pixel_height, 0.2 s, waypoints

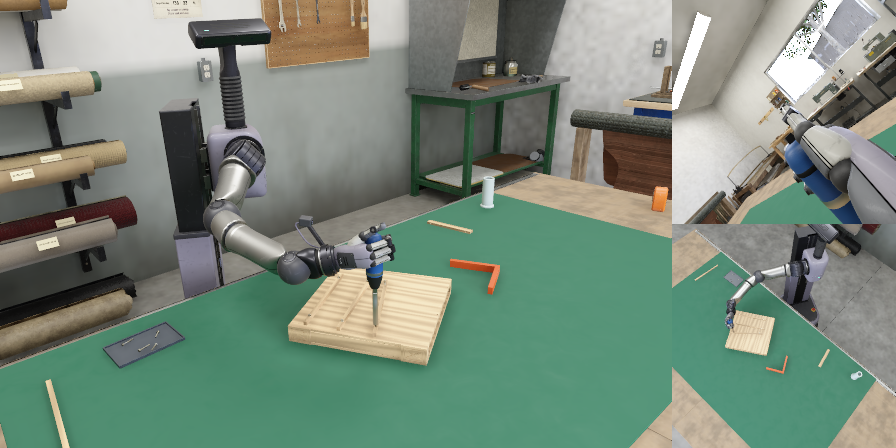R 87 414 977, 81 -18 55, 54 -11 -83, 0, tips 57 79 66, 19 50 79, 4 43 77, -10 41 74. Base. Camera 654, -2 37 93, 100 4 0

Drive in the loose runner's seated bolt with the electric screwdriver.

R387237236501500500500t498501500i500499498m500499497r500500498 B500500500
